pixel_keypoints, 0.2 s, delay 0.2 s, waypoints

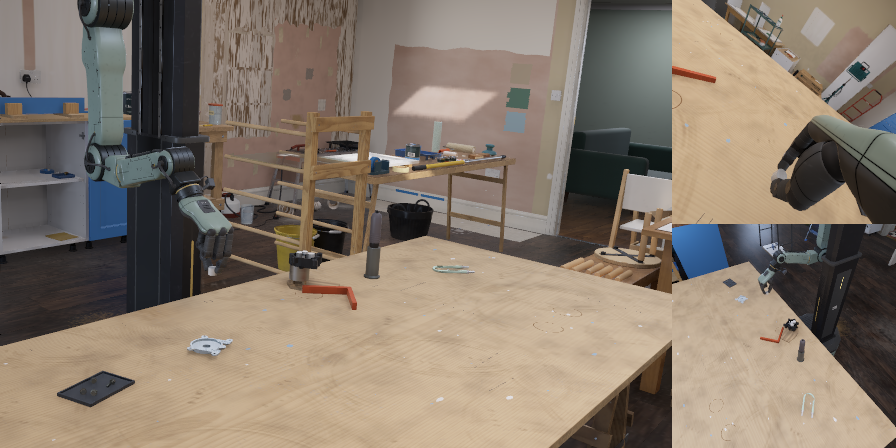R -289 98 1722, -7 98 21, 76 19 -62, 5, tips 20 38 148, 21 72 150, 8 54 75, -14 52 67. Base. Camera 615, 7 -97 -22

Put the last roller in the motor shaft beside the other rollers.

R407467535402539533408540538t501516496i503485494m500500500r500500500 B500500500
